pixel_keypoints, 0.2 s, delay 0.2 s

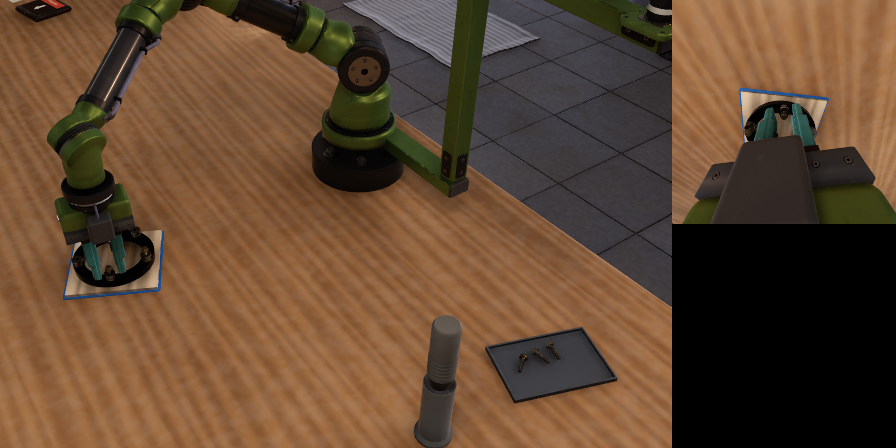R -337 61 1124, -1 78 63, -90 26 -34, 24. Camera 802, 0 -78 -63

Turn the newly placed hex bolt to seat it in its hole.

R257463500282556498262564503
